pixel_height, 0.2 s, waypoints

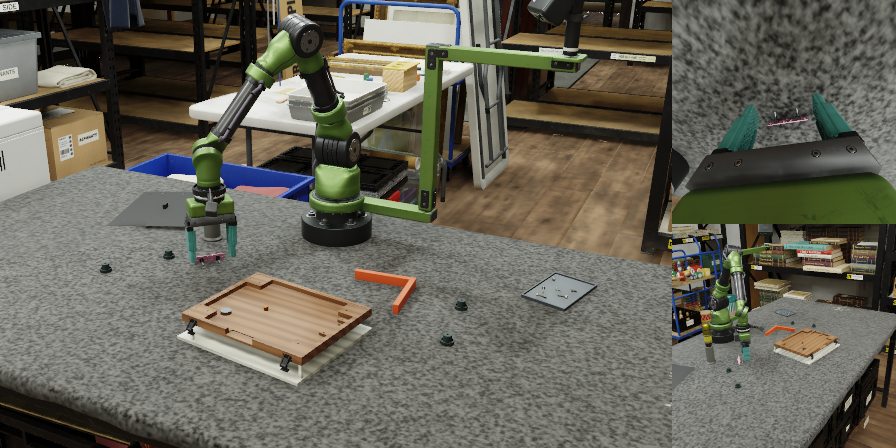R -263 694 1597, 0 100 0, -93 -1 -37, 76. Camera 731, 0 36 93, 100 -1 0

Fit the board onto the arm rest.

R211250036495501499503
